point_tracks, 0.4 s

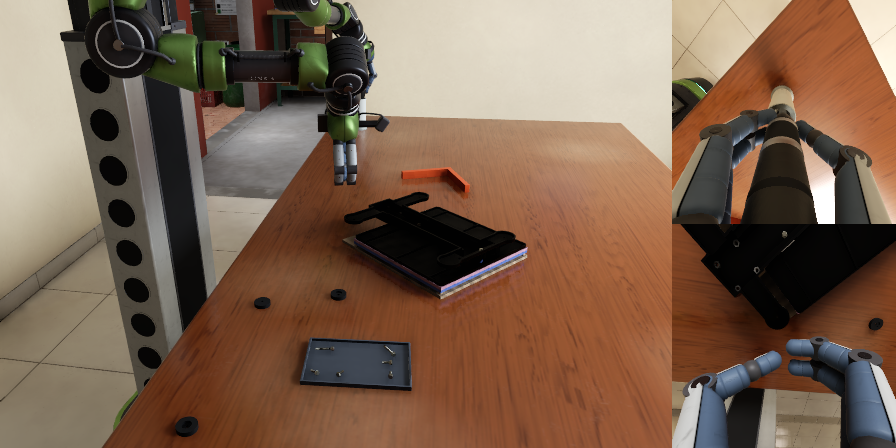R 15 -79 1073, 2 92 38, 7 38 -92, 5, tips 0 -11 129, 12 11 130, -12 11 130. L 82 -441 1830, 1 90 43, 83 -25 50, 20, tips 0 19 145, 12 -16 146, -12 -19 146. Base. Camera 511, -2 -91 -42
0: (341.7, 119.6, 1.027)
1: (342.2, 179.8, 1.084)
2: (343.2, 183.8, 1.062)
3: (0.000, -0.011, 0.129)
4: (0.012, 0.011, 0.130)
5: (-0.012, 0.011, 0.130)
10: (360.6, 50.4, 1.779)
11: (365.1, 87.6, 1.840)
12: (355.2, 89.2, 1.820)
13: (0.000, 0.019, 0.145)
14: (0.012, -0.016, 0.146)
15: (-0.012, -0.019, 0.146)
base: (0.000, 0.000, 0.000)

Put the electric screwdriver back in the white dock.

0: (342.0, 119.4, 1.028)
1: (342.5, 179.6, 1.085)
2: (343.5, 183.6, 1.062)
3: (0.000, -0.011, 0.128)
4: (0.012, 0.010, 0.130)
5: (-0.012, 0.010, 0.130)
10: (360.7, 50.2, 1.779)
11: (363.2, 87.7, 1.837)
12: (357.1, 88.6, 1.825)
13: (0.000, -0.012, 0.129)
14: (0.012, 0.004, 0.137)
15: (-0.012, 0.008, 0.133)
